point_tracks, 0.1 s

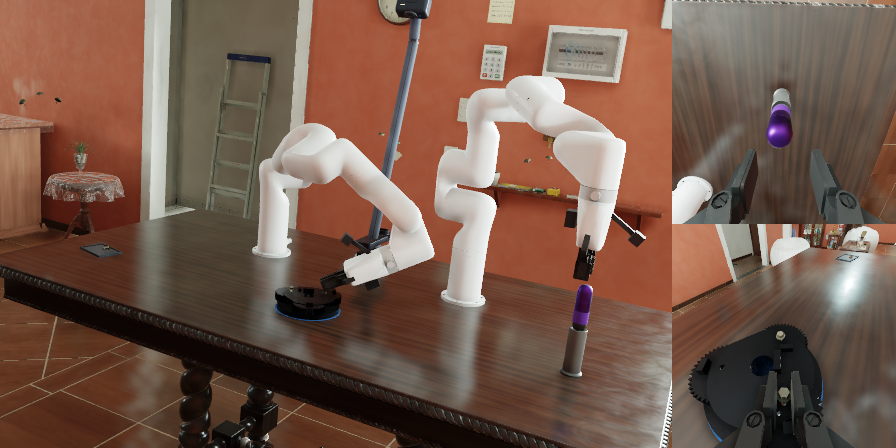R -13 152 1860, -93 36 7, -1 -22 97, 13. L 541 92 1531, -9 97 23, -45 17 -88, 52. Camera 649, 9 -97 -23
0: (372.3, 264.3, 1.852)
1: (330.0, 282.6, 1.844)
2: (329.9, 278.7, 1.876)
10: (593.5, 212.0, 1.503)
11: (581.0, 269.2, 1.500)
12: (585.8, 261.9, 1.563)

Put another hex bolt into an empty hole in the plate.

0: (373.6, 267.8, 1.854)
1: (330.3, 282.4, 1.851)
2: (330.3, 280.1, 1.871)
10: (593.4, 211.9, 1.503)
11: (581.0, 269.2, 1.500)
12: (585.8, 261.9, 1.563)
